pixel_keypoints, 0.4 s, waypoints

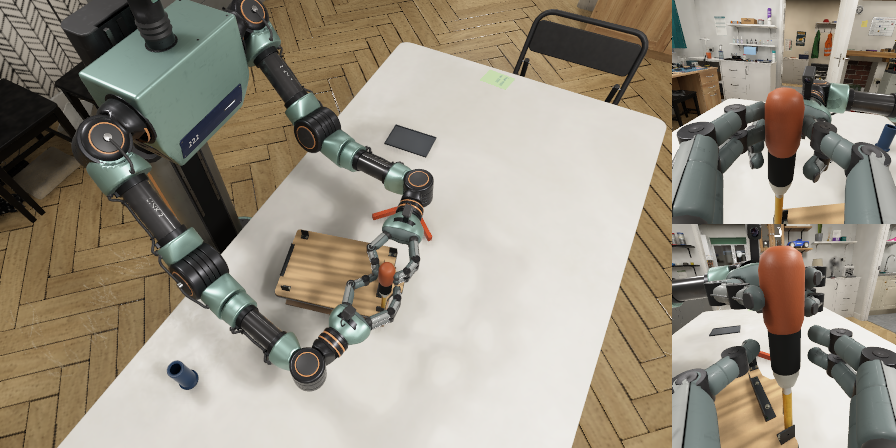R 102 135 955, 66 -63 40, 75 52 -41, 44, tips 0 -31 145, 12 30 147, -12 30 147. L 107 101 922, -37 78 -50, -93 -28 24, 27, tips 0 22 145, 12 -22 146, -12 -22 146. Base. Camera 1088, -5 -56 -83

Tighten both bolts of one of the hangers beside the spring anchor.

R510654504534581503558607504t500499500i500500500m500501500 L567504502542569501557576505t500468485i500527488m500525490 B500500500
